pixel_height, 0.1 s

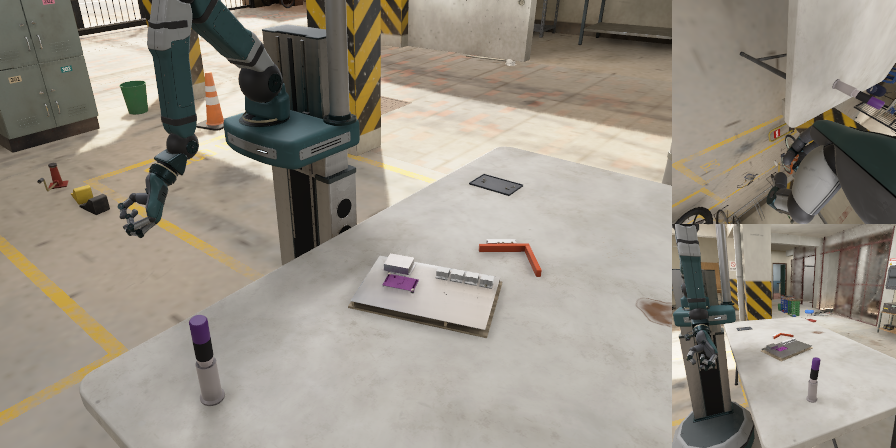R -531 613 1170, -92 33 -23, 39 57 -73, 7, tips 17 32 106, 18 63 108, 6 44 75. Base. Camera 815, -2 48 88, 100 4 0

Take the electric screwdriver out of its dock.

R119222203500500500501t500500500i500500500m500500500 B524500501
